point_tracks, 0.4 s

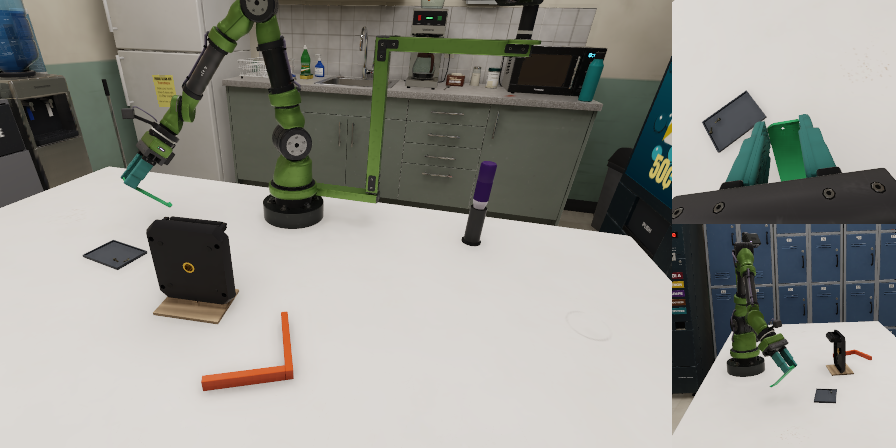R -507 -110 899, -58 81 -4, -59 -38 71, 33. Camera 468, 3 -88 -47
0: (158.7, 139.5, 0.904)
1: (131.4, 181.8, 0.880)
2: (127.4, 175.4, 0.918)

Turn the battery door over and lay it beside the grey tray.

0: (149.3, 149.7, 0.904)
1: (107.9, 182.3, 0.855)
2: (104.8, 175.9, 0.891)
